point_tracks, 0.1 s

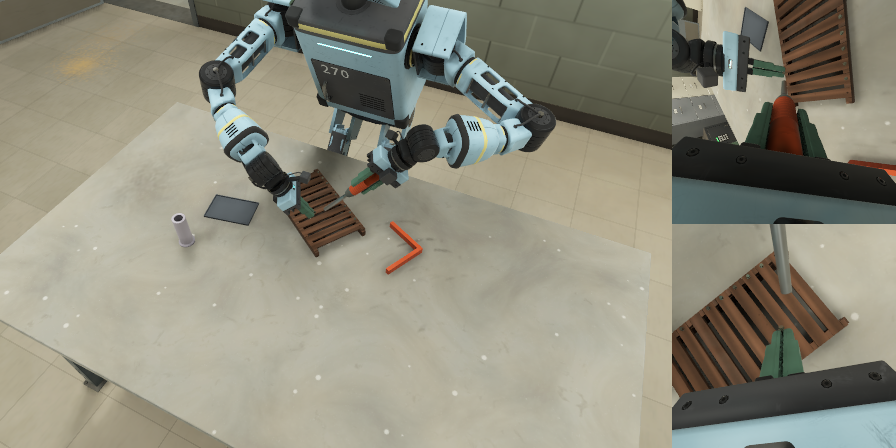R -78 -33 1385, 55 54 64, 6 74 -67, 2. L 66 -103 1282, -71 45 54, 71 47 53, 29. Base. Camera 1118, 0 -65 -76
0: (282.8, 187.4, 1.308)
1: (308.3, 208.9, 1.392)
2: (308.4, 214.3, 1.378)
10: (394.0, 161.3, 1.216)
11: (365.7, 189.3, 1.295)
12: (353.2, 179.9, 1.269)
base: (0.000, 0.000, 0.000)

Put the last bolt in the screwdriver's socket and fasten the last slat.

0: (284.6, 188.1, 1.307)
1: (310.8, 209.5, 1.389)
2: (310.5, 214.8, 1.376)
10: (393.1, 161.9, 1.218)
11: (361.3, 187.1, 1.288)
12: (356.2, 183.3, 1.278)
